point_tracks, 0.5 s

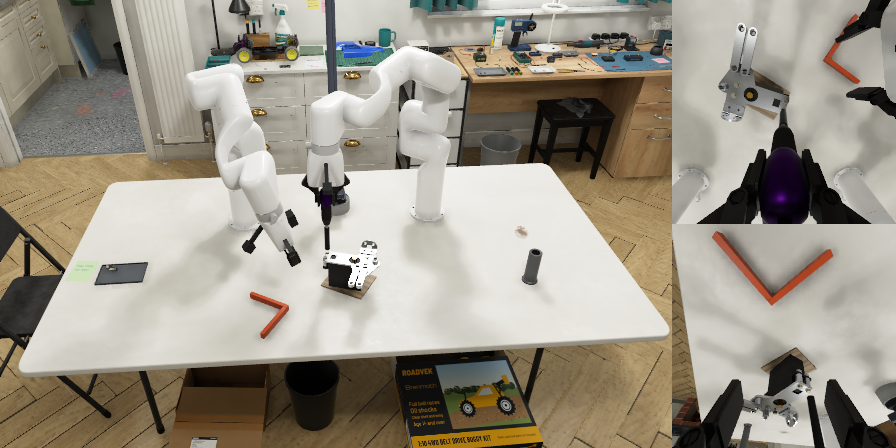R -132 77 1601, 28 71 64, -40 -52 75, 80. L -28 -77 1624, 0 83 56, -100 4 -5, 35. Camera 1938, -2 -82 -58
0: (273.1, 219.8, 1.524)
1: (294.3, 260.5, 1.564)
2: (282.1, 240.6, 1.639)
10: (324.3, 158.3, 1.556)
11: (315.2, 196.2, 1.622)
12: (334.7, 195.5, 1.625)

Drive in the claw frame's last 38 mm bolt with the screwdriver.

0: (273.1, 219.8, 1.524)
1: (294.3, 260.5, 1.564)
2: (282.2, 240.6, 1.639)
10: (324.0, 159.6, 1.560)
11: (321.5, 197.9, 1.624)
12: (328.2, 196.8, 1.629)
